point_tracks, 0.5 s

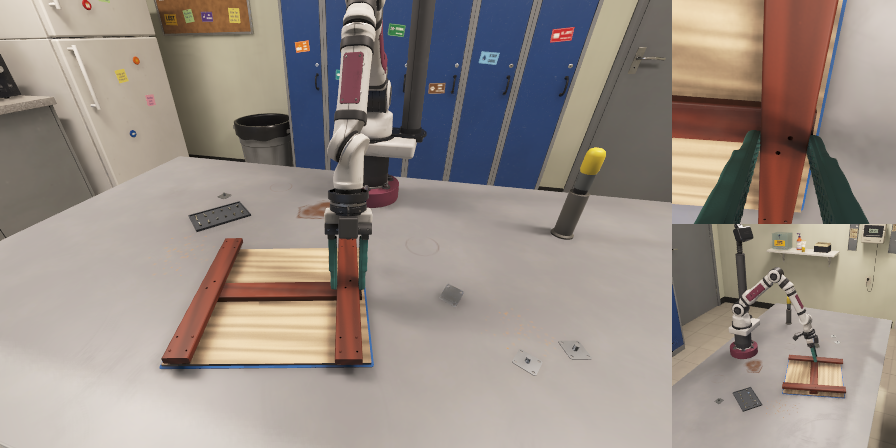R 22 108 580, 1 96 28, 100 0 -3, 40. Camera 434, -2 -85 -52
0: (347.1, 218.7, 0.546)
1: (330.8, 280.8, 0.581)
2: (363.1, 281.0, 0.579)

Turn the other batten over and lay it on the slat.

0: (348.1, 220.6, 0.544)
1: (334.6, 282.7, 0.579)
2: (361.6, 282.8, 0.578)
